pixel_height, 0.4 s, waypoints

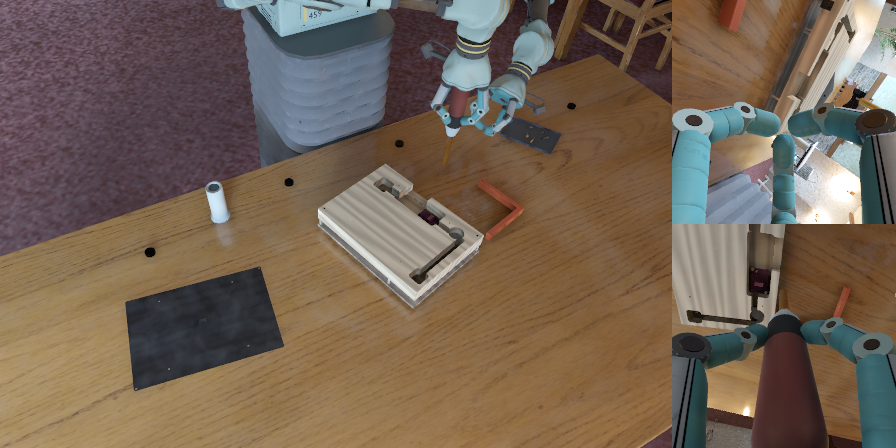R 253 692 857, 1 100 0, 94 -1 35, 26, tips 0 -22 144, 21 11 146, -14 8 143. L 375 867 1013, -50 56 -66, 38 -54 -75, 9, tips 0 12 132, 11 -6 133, -11 -6 132. Base. Camera 1002, 1 77 64, 100 -1 0

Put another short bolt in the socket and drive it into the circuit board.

R454125296500500500485t498523487i471481479m525485481 L490128129528476517501t500500500i500500500m500500500 B500500500
